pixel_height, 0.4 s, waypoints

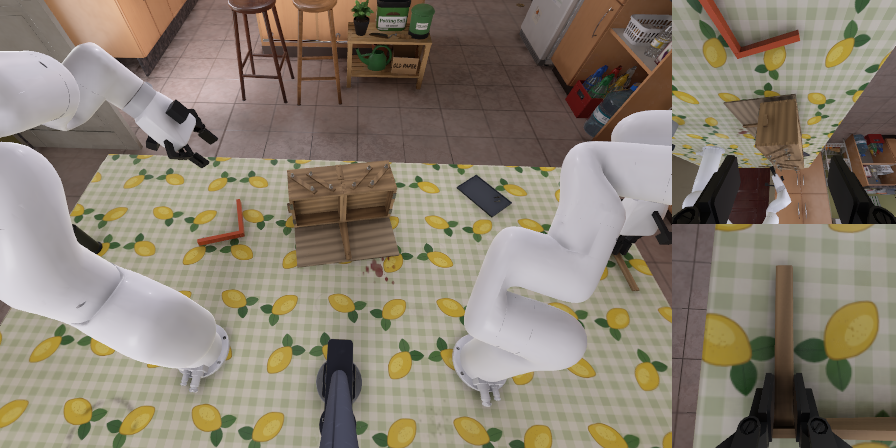R 802 765 437, -3 89 -45, -100 -4 0, 16. L -326 540 582, 57 82 -2, 4 0 100, 75. Camera 796, 0 83 55, 100 0 0

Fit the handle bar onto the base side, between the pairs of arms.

R622233087503476505484
